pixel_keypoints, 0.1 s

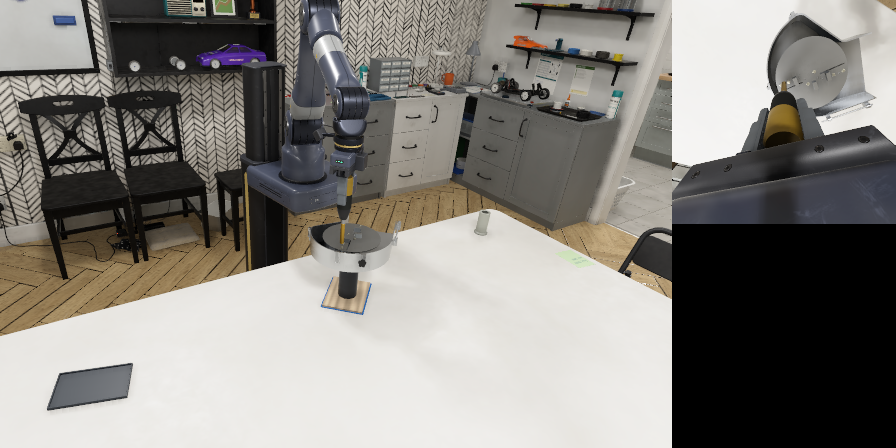R 21 -66 1089, -5 88 46, 34 -42 84, 36. Base. Camera 776, 5 -88 -46

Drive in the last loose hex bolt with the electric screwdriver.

R511389501507462515509457487 B500500500
